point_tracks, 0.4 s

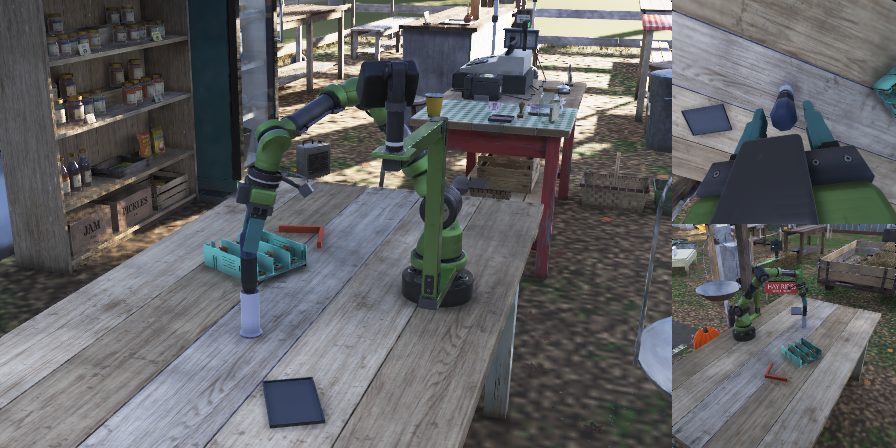R -176 34 1604, -24 93 28, -18 -32 93, 54. Camera 771, 1 -94 -33
0: (261.5, 184.2, 1.570)
1: (250.3, 246.1, 1.569)
2: (247.3, 233.7, 1.638)

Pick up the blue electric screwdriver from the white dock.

0: (257.0, 203.8, 1.582)
1: (245.8, 265.2, 1.581)
2: (243.1, 252.1, 1.650)
